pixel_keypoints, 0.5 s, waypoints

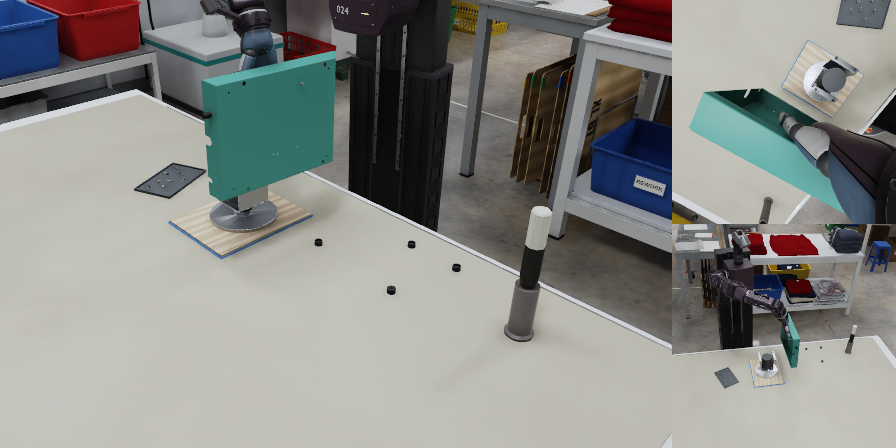R -107 -217 1097, 48 72 -49, -20 64 74, 0, tips 54 81 67, 19 37 48, 4 38 46, -11 38 46, -24 39 45. Base. Camera 705, 1 -86 -51

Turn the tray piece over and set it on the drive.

R405271519435329521433343520t499500500i500501499m500501499r500500498l500500501 B500501500
